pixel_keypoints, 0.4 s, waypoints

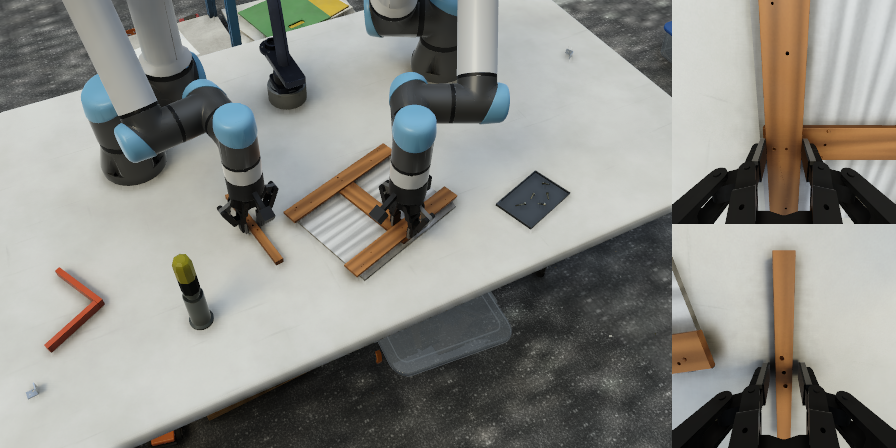R -180 -8 1339, 1 62 78, -83 44 -35, 32. L 143 -1 1318, 1 62 79, -68 -57 46, 38. Camera 1073, -1 -62 -78

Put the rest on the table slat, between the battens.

R409439502420491498412498506 L571441500558488499574507502
